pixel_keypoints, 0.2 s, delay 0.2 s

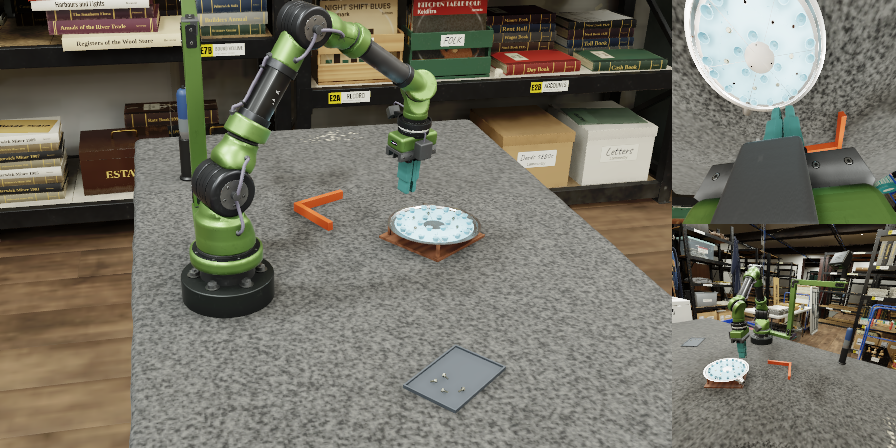R 149 -81 1730, -6 86 50, -81 25 -53, 6. Camera 1534, 1 -90 -43

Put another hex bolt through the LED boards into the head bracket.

R588374487593460467585462472
